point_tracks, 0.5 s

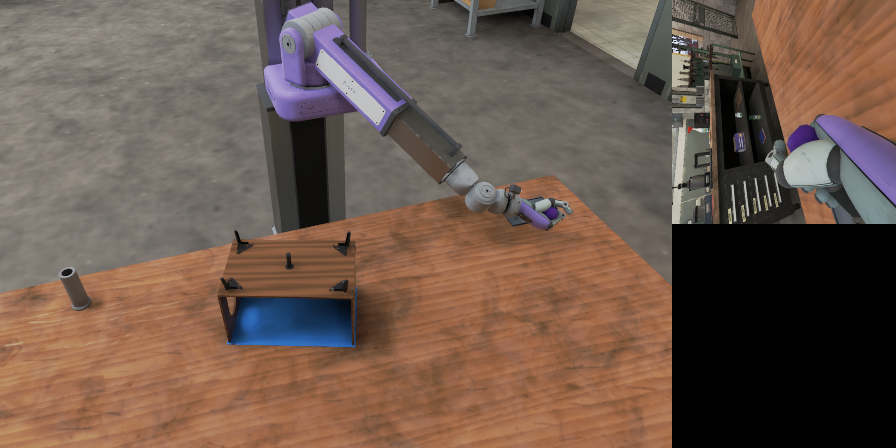R 607 -51 1466, 90 -41 16, 42 91 -5, 0, tips 36 65 102, 19 31 74, 5 29 74, -8 26 69, -20 27 69. Base. Camera 1031, -3 -77 -64
0: (527.1, 222.0, 1.447)
1: (563.9, 200.1, 1.466)
2: (567.3, 207.0, 1.466)
3: (0.036, 0.065, 0.102)
4: (0.019, 0.031, 0.074)
5: (0.005, 0.029, 0.074)
6: (-0.008, 0.026, 0.069)
7: (-0.020, 0.027, 0.069)
base: (0.000, 0.000, 0.000)

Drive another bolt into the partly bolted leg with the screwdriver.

0: (527.4, 222.5, 1.450)
1: (563.9, 200.6, 1.470)
2: (567.2, 207.5, 1.469)
3: (0.034, 0.068, 0.100)
4: (0.020, 0.031, 0.065)
5: (0.006, 0.029, 0.072)
6: (-0.009, 0.029, 0.054)
7: (-0.017, 0.027, 0.052)
